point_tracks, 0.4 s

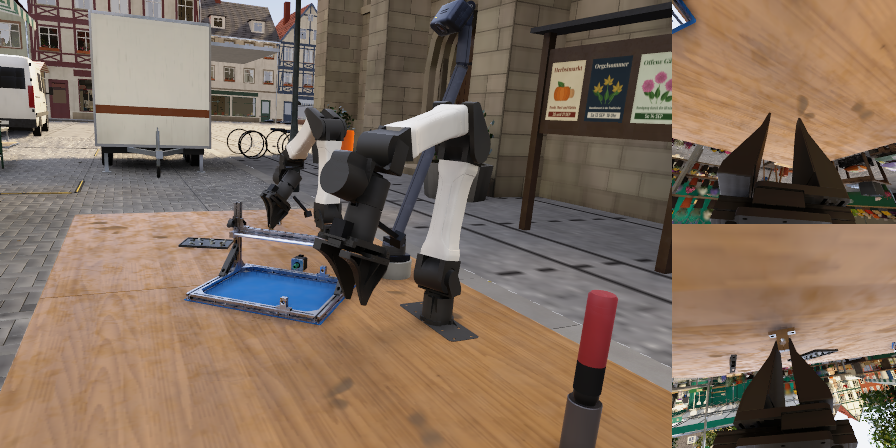R -224 4 1735, -55 80 -23, 61 19 -77, 13. L 36 120 835, -29 96 -4, 68 18 -71, 34. Camera 408, 5 -98 -21
0: (290.6, 197.1, 1.762)
1: (268.7, 223.3, 1.747)
2: (273.5, 225.2, 1.722)
10: (376.7, 226.3, 0.839)
11: (367.8, 299.1, 0.816)
12: (345.0, 290.1, 0.854)

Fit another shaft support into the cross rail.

0: (284.3, 191.8, 1.758)
1: (263.1, 218.6, 1.742)
2: (267.3, 220.2, 1.721)
10: (376.6, 226.4, 0.839)
11: (367.7, 299.2, 0.816)
12: (344.9, 290.2, 0.854)
